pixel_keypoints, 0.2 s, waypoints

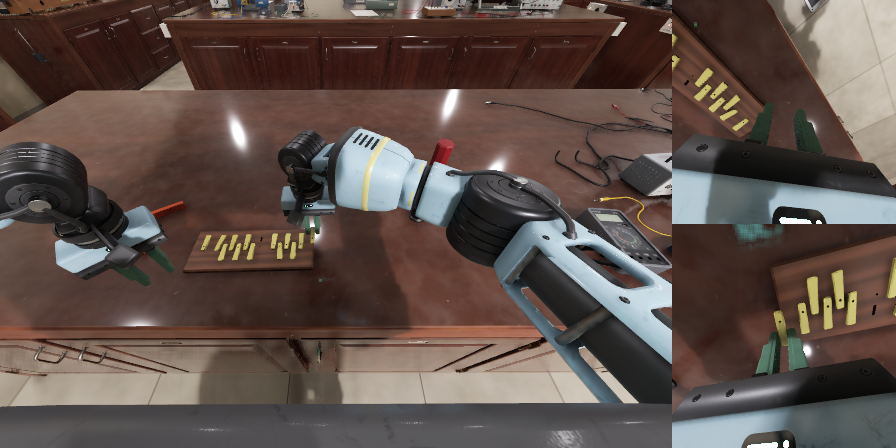R -58 12 570, -1 64 77, -100 3 -3, 12. L -329 87 416, 0 64 77, -76 50 -41, 30. Base. Head 0 50. Camera 498, 0 -64 -77

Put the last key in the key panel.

R471452500480505500470506500 L268509502304582502334558501 B500521500
